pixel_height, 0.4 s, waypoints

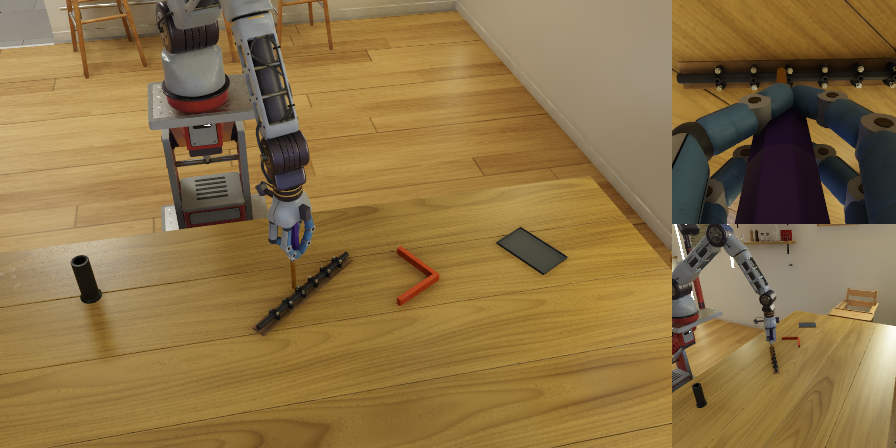R -88 969 1070, 2 100 1, 63 -2 78, 0, tips 21 -1 143, 18 9 146, -18 6 144, -18 -7 145. Base. Camera 1125, 0 64 76, 100 -1 0

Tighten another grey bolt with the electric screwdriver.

R294244156500500500500t498517489i500464476m500471479r500534476 B500500500
